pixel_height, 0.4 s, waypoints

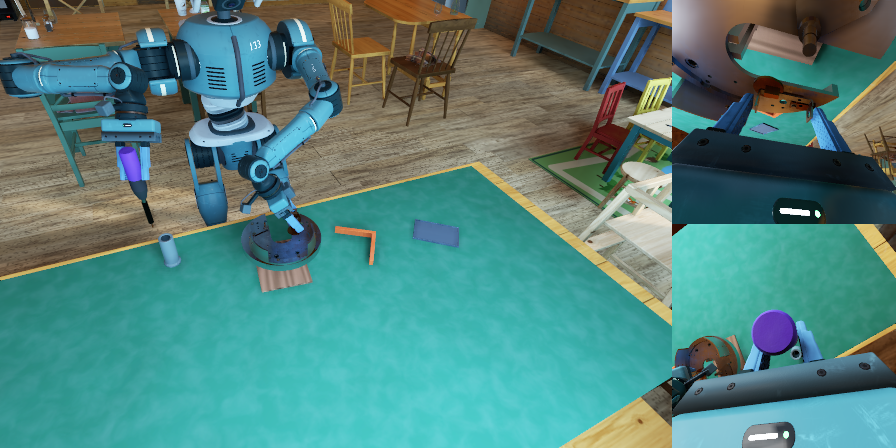R -424 536 746, 5 82 -57, -100 0 -9, 35. L -74 744 866, 48 87 15, -29 0 96, 81. Base. Camera 876, 4 66 75, 100 -6 0

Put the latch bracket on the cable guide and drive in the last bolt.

R134173342500500500466 L291205177 B500500500
